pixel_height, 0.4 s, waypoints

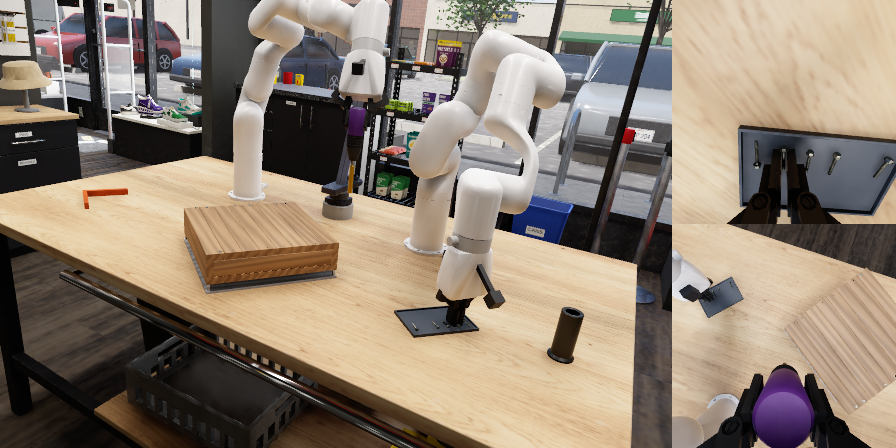R 63 157 1155, -7 91 -41, -98 1 20, 36. L 290 493 885, -1 100 2, -92 0 -40, 5. Camera 522, 3 34 94, 100 -9 0

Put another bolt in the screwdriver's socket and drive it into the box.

R356117366500501500464 L455312028500500500495
